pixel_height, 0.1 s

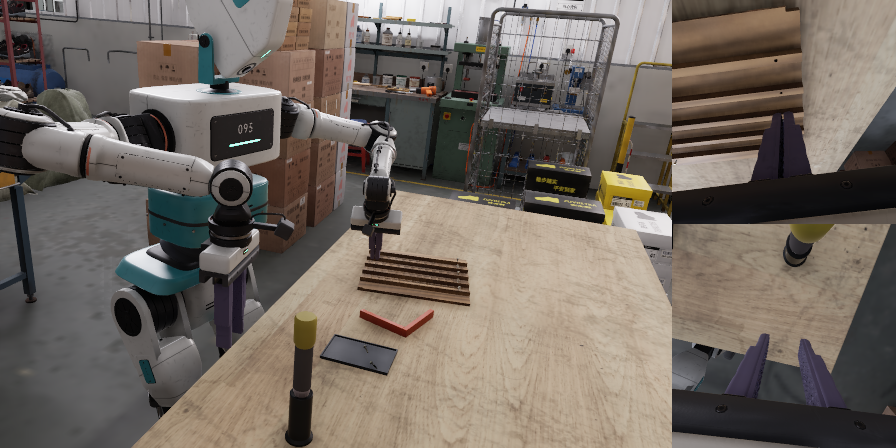R -141 501 804, -1 100 0, -23 0 -97, 38. L 153 609 1433, 9 87 48, -99 1 16, 2. Base. Camera 678, 2 35 94, 100 -7 0

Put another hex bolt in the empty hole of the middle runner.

L375256057503502501498 B500500500
